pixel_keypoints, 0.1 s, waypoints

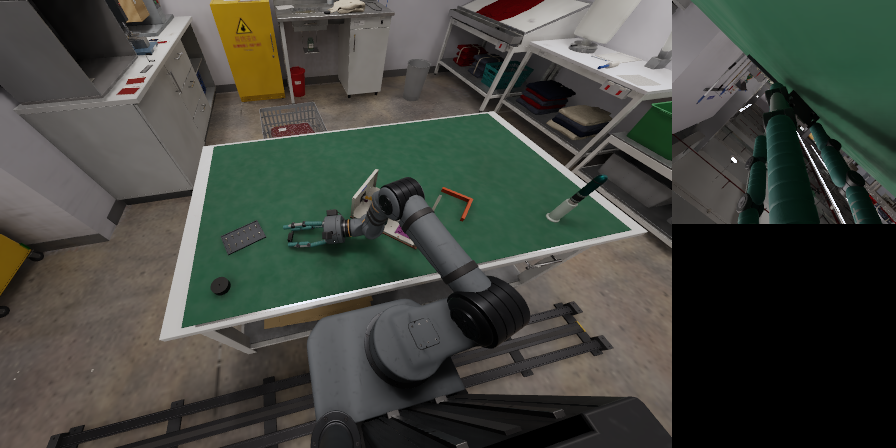R -167 36 837, -98 10 20, 22 59 78, 66. Base. Camera 726, 0 -60 -80

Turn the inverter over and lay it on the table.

R485504484449497478459520490 B500499500
